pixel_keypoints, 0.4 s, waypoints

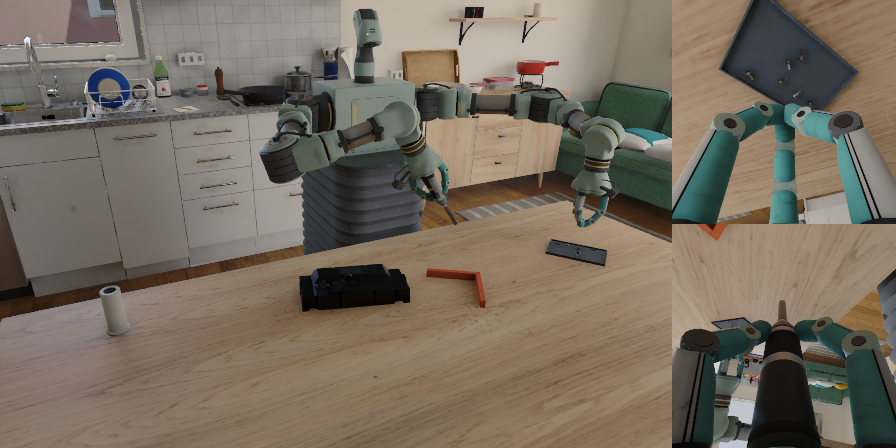R 259 -74 1212, 48 69 54, -18 -52 83, 24, tips 0 -20 145, 17 9 145, -18 9 145. L 681 -5 1320, -4 93 37, -82 18 -54, 0, tips 0 6 145, 4 -2 145, -4 -1 144. Base. Camera 625, -1 -91 -41

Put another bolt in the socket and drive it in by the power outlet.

R582400500602458505598450495t499524486i476485483m523482484 L746436522733499508736497515t500488493i484509488m516508488 B500500500
